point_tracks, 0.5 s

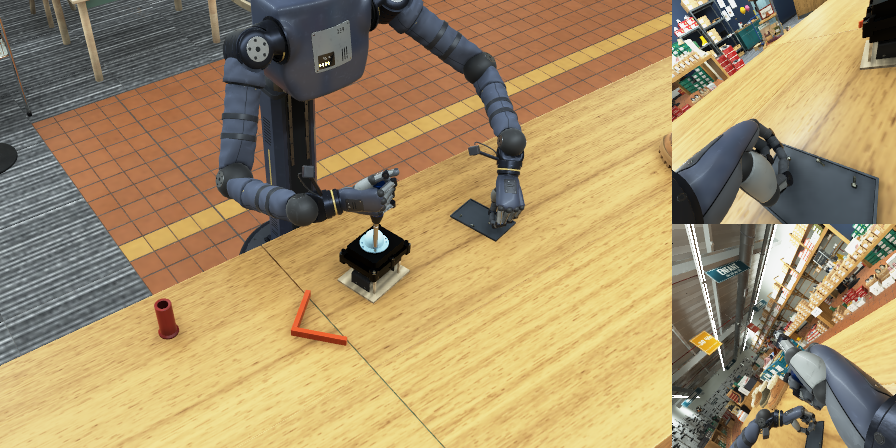R 130 -113 1754, 68 -57 46, 71 38 -59, 0, tips 67 94 79, 21 39 77, 5 31 68, -11 30 67, -28 41 75. L 414 1 2073, -20 76 62, -10 -64 76, 0, tips 18 -41 106, 19 -54 108, 7 -44 66, -10 -42 59, -22 -40 53. Base. Camera 1415, -1 -74 -67
0: (357.1, 202.4, 1.699)
1: (389.5, 170.9, 1.759)
2: (396.3, 174.0, 1.748)
3: (0.067, 0.094, 0.079)
4: (0.021, 0.039, 0.077)
5: (0.005, 0.031, 0.068)
6: (-0.011, 0.030, 0.067)
7: (-0.028, 0.041, 0.075)
10: (506.4, 187.7, 1.999)
11: (490.4, 221.0, 2.080)
12: (492.3, 225.9, 2.065)
13: (0.018, -0.041, 0.106)
14: (0.019, -0.054, 0.108)
15: (0.007, -0.044, 0.066)
16: (-0.010, -0.042, 0.059)
17: (-0.022, -0.040, 0.053)
base: (0.000, 0.000, 0.000)

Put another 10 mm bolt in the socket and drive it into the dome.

0: (360.4, 193.1, 1.686)
1: (392.5, 160.3, 1.744)
2: (399.3, 163.3, 1.732)
3: (0.064, 0.096, 0.080)
4: (0.021, 0.038, 0.072)
5: (0.005, 0.033, 0.063)
6: (-0.011, 0.031, 0.062)
7: (-0.028, 0.041, 0.072)
10: (511.6, 179.5, 1.975)
11: (487.1, 212.1, 2.050)
12: (489.4, 217.1, 2.035)
13: (0.018, -0.043, 0.104)
14: (0.019, -0.052, 0.107)
16: (-0.010, -0.041, 0.059)
17: (-0.021, -0.041, 0.054)
